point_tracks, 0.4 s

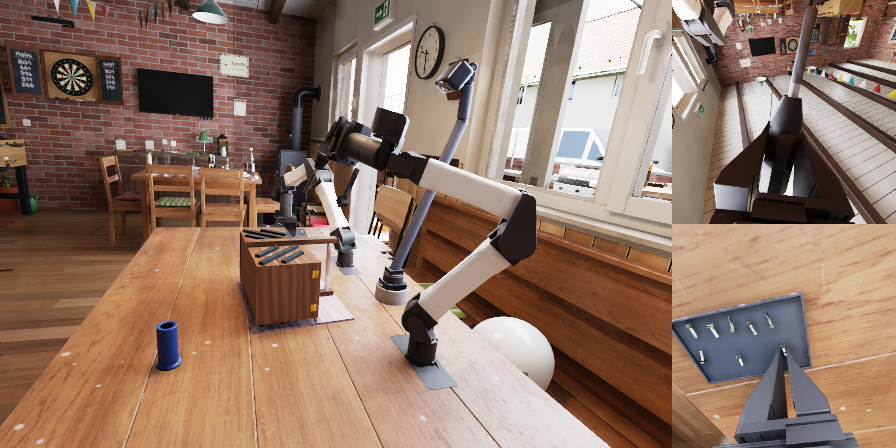R -201 47 1681, -7 97 24, 21 25 -95, 8. L -28 -179 880, -57 -41 71, -72 -16 -67, 34. Camera 483, 7 -97 -24
0: (294.2, 208.4, 1.653)
1: (292.8, 232.1, 1.694)
2: (293.4, 233.7, 1.668)
10: (352.7, 165.8, 0.795)
11: (315.5, 148.3, 0.862)
12: (331.6, 154.7, 0.898)

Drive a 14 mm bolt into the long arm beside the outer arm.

0: (294.4, 206.2, 1.650)
1: (292.4, 229.3, 1.700)
2: (293.3, 231.8, 1.662)
10: (352.7, 165.8, 0.795)
11: (317.2, 149.0, 0.866)
12: (329.9, 154.0, 0.894)
